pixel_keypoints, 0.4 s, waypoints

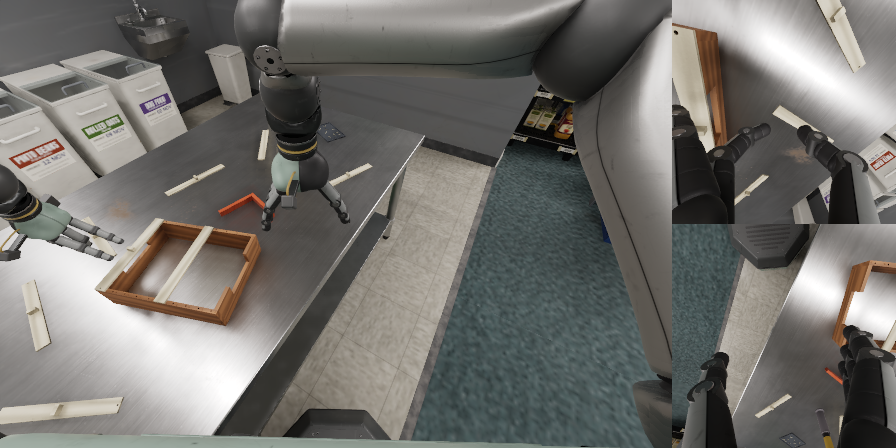R -58 -15 510, 0 66 75, -100 -2 1, 126, tips 0 -75 145, 23 74 147, 0 74 147, -23 74 147. L -648 48 646, -20 51 84, -98 -19 -11, 30, tips 0 25 145, 23 -102 130, 0 -23 147, -23 -103 129. Base. Camera 648, 0 -66 -75

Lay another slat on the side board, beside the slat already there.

R463411501507488501432486501i500500500m500500500r500500500 L195491544223510551233535529t500500500i500499499m500500500r500500500 B500500500
